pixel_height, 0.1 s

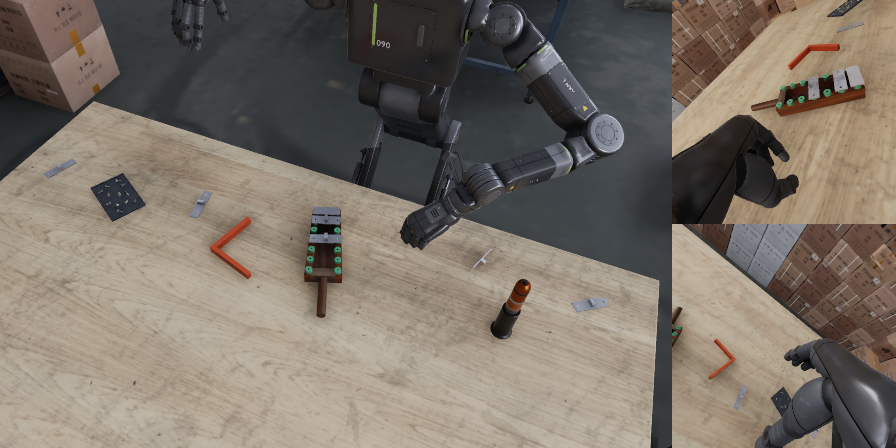R -262 610 1033, 0 100 0, -40 0 -92, 96, tips 15 -12 123, 21 106 124, 4 106 125, -13 107 122, -28 104 102. L 193 995 781, -13 98 14, 91 6 40, 9, tips 15 -30 124, 15 -64 125, 7 -44 74, -10 -40 66, -21 -39 59. Base. Camera 1083, 1 77 64, 100 -1 0

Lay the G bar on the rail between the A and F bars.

R209029473500500500500 L436238088510489505500t500500500i500500500m500500500r500500500l500500499 B500500500
